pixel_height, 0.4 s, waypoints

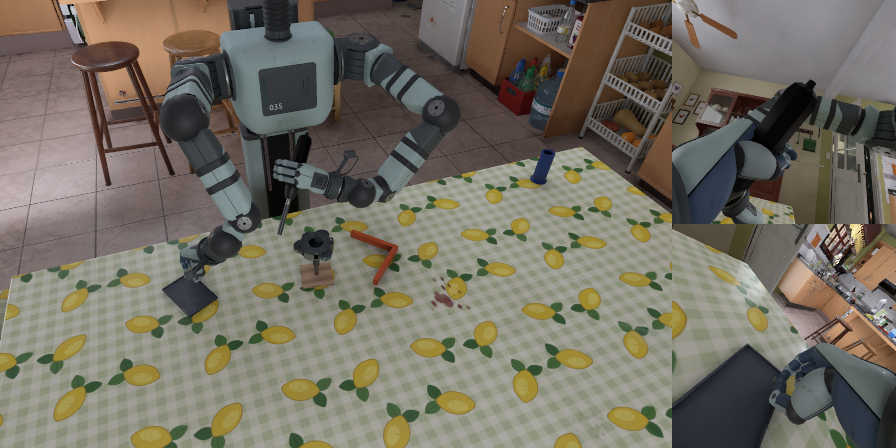R -338 869 752, -19 98 -10, -71 -7 70, 0, tips 15 34 89, 16 45 91, 5 38 53, -8 36 47. L -124 641 896, -89 5 45, 37 64 67, 0, tips 12 -47 98, 18 -44 104, 3 -42 103, -11 -42 103. Base. Camera 882, 1 68 74, 100 -1 0

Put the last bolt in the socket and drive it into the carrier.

R190274022502497497500t501504498i501498498m500500500r500499500 L263164256519490517500t510496499i499508497m500501500r500501499 B500500500
